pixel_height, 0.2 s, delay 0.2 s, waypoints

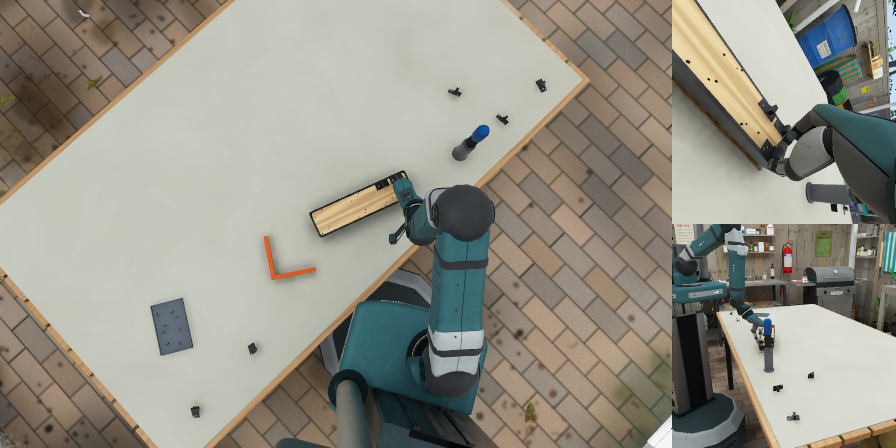R 211 1325 237, 26 96 15, -40 -4 92, 9, tips 15 30 124, 16 62 126, 7 45 62. Base. Camera 1386, 1 99 11, 100 -1 0

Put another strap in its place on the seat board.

R406191075500499500509t500494500i500508500m500499504 B500500500
